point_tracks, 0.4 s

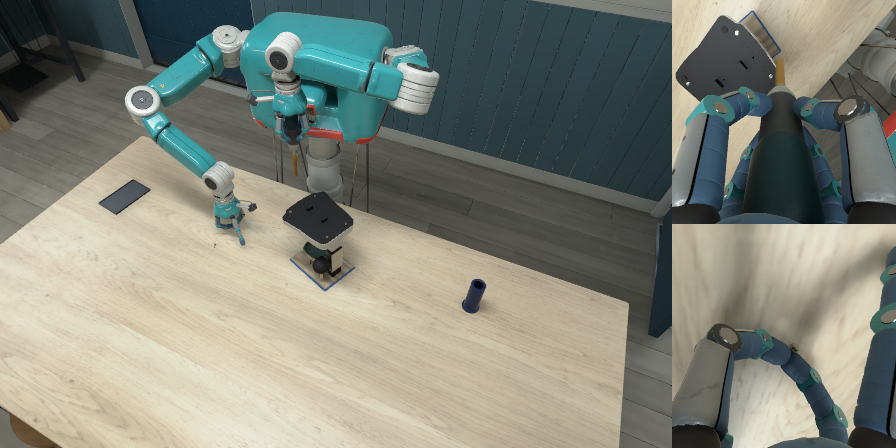R -336 8 1439, 1 68 74, -85 40 -35, 0, tips 0 -4 111, 85 0 118, 0 6 111, -85 0 117. L -108 -227 1123, 2 68 74, -80 -43 42, 22, tips 0 17 122, 20 0 123, 0 -18 123, -16 0 123. Base. Camera 1079, -1 -67 -74
0: (224.0, 199.0, 1.351)
1: (234.2, 224.3, 1.443)
2: (228.4, 226.8, 1.436)
3: (0.000, -0.004, 0.111)
4: (0.085, 0.000, 0.118)
5: (0.000, 0.006, 0.111)
6: (-0.085, 0.000, 0.117)
10: (287.6, 90.5, 1.035)
11: (285.9, 130.2, 1.132)
12: (298.6, 136.0, 1.114)
13: (0.000, 0.017, 0.122)
14: (0.020, 0.000, 0.123)
15: (0.000, -0.018, 0.123)
16: (-0.016, 0.000, 0.123)
base: (0.000, 0.000, 0.000)

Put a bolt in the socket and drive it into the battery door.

0: (223.8, 198.2, 1.349)
1: (234.1, 223.6, 1.441)
2: (228.3, 226.1, 1.434)
3: (0.000, 0.005, 0.103)
4: (0.084, 0.000, 0.117)
5: (0.000, -0.009, 0.099)
6: (-0.077, 0.000, 0.121)
10: (287.6, 90.2, 1.034)
11: (288.0, 130.9, 1.128)
12: (296.3, 134.7, 1.117)
13: (0.001, -0.005, 0.109)
14: (-0.014, 0.001, 0.099)
15: (0.006, 0.014, 0.101)
16: (0.012, 0.001, 0.104)
